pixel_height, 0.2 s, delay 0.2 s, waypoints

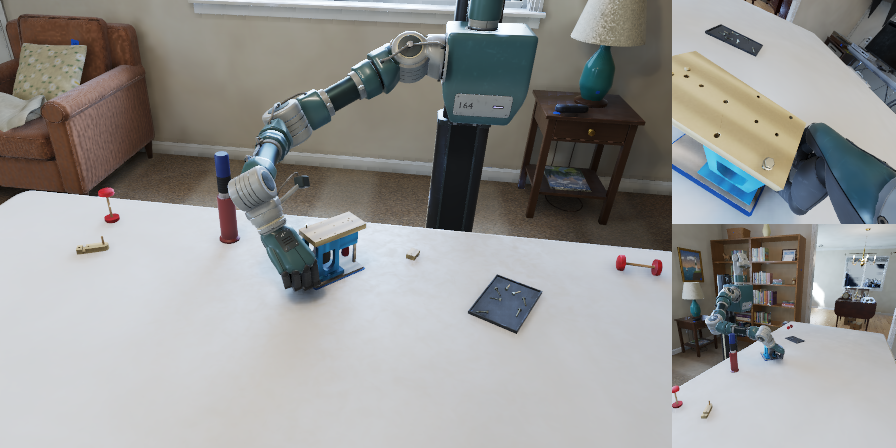R -54 657 862, 10 98 15, 64 5 -77, 0, tips 18 40 106, 19 53 108, 6 43 71, -10 41 63, -21 39 57. Base. Camera 662, 1 51 86, 100 -1 0

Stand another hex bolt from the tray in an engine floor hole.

R304278020t499500500i499499500m500500500l500500500 B500499500
